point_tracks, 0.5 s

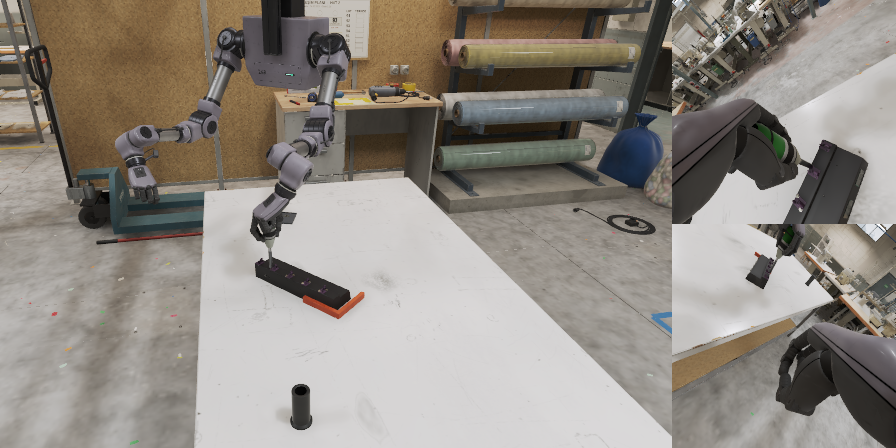R -647 -69 1645, -1 89 45, 59 37 -72, 0, tips 15 41 108, 21 50 109, 5 43 70, -11 41 62, -27 38 56. L -199 32 1393, 5 87 49, 93 -22 30, 27, tips 14 -25 124, 22 -68 125, 5 -68 125, -12 -43 56, -28 -40 51. Base. Camera 831, 2 -89 -45
0: (145.4, 171.1, 1.591)
1: (150.4, 202.3, 1.652)
2: (152.1, 204.3, 1.637)
3: (0.015, 0.041, 0.108)
4: (0.021, 0.050, 0.109)
5: (0.005, 0.043, 0.070)
6: (-0.011, 0.041, 0.062)
7: (-0.027, 0.038, 0.056)
10: (262.9, 197.6, 1.334)
11: (275.7, 232.0, 1.400)
12: (260.3, 235.7, 1.385)
13: (0.014, -0.025, 0.124)
14: (0.022, -0.068, 0.125)
15: (0.005, -0.068, 0.125)
16: (-0.012, -0.043, 0.056)
17: (-0.028, -0.040, 0.051)
base: (0.000, 0.000, 0.000)

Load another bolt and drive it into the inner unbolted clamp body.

0: (145.3, 171.1, 1.590)
1: (150.3, 202.3, 1.651)
2: (152.0, 204.3, 1.637)
3: (0.015, 0.042, 0.107)
10: (262.6, 198.2, 1.334)
11: (273.0, 233.1, 1.398)
12: (262.4, 235.6, 1.388)
13: (0.018, -0.057, 0.112)
14: (0.022, -0.050, 0.119)
15: (0.004, -0.050, 0.117)
16: (-0.012, -0.042, 0.056)
17: (-0.027, -0.040, 0.051)
